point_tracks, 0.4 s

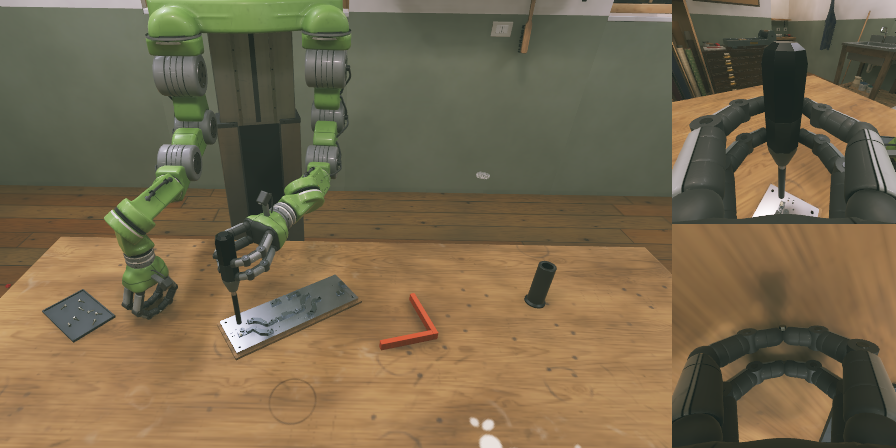R -432 202 995, -5 83 56, -54 45 -71, 0, tips 18 -8 130, 18 7 130, -18 6 131, -18 -7 131. L -204 77 801, -52 56 -64, -85 -29 44, 27, tips 18 21 146, 18 -22 146, -18 -22 146, -18 21 145. Base. Camera 717, 1 -84 -55
0: (142.9, 269.5, 0.927)
1: (156.9, 305.6, 1.002)
2: (149.8, 310.6, 0.988)
3: (0.018, -0.008, 0.130)
4: (0.018, 0.007, 0.130)
5: (-0.018, 0.006, 0.131)
6: (-0.018, -0.007, 0.131)
10: (267.7, 227.7, 0.878)
11: (219.5, 259.3, 0.811)
12: (237.7, 267.4, 0.790)
13: (0.018, 0.021, 0.146)
14: (0.018, -0.022, 0.146)
15: (-0.018, -0.022, 0.146)
16: (-0.018, 0.021, 0.145)
base: (0.000, 0.000, 0.000)

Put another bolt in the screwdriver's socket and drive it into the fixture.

0: (142.1, 266.5, 0.923)
1: (156.3, 302.8, 0.997)
2: (149.0, 307.8, 0.983)
3: (0.018, -0.004, 0.129)
4: (0.018, 0.001, 0.128)
5: (-0.018, 0.000, 0.127)
6: (-0.018, 0.000, 0.127)
10: (267.7, 227.4, 0.877)
11: (222.3, 260.2, 0.807)
12: (234.8, 265.8, 0.793)
13: (0.018, -0.009, 0.131)
14: (0.018, 0.020, 0.123)
15: (-0.018, 0.020, 0.122)
16: (-0.018, -0.022, 0.119)
